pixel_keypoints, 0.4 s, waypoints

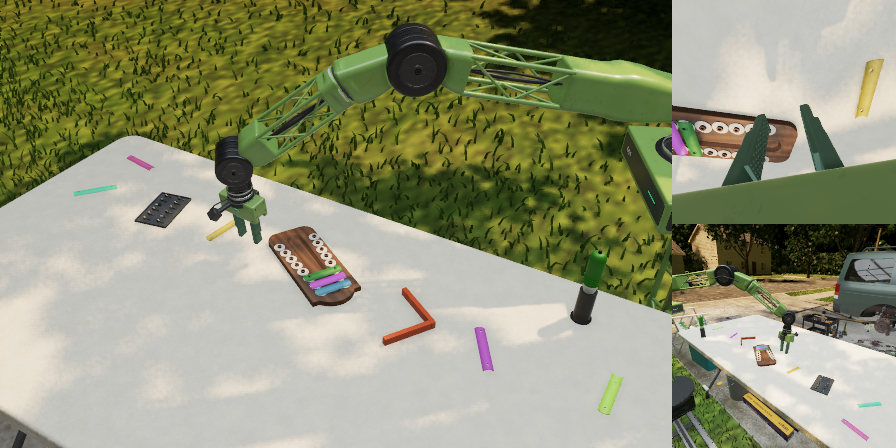R -215 34 1748, 7 73 68, -81 -36 47, 40. Base. Camera 1123, 1 -81 -59

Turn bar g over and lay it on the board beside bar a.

R406465500 B531485492
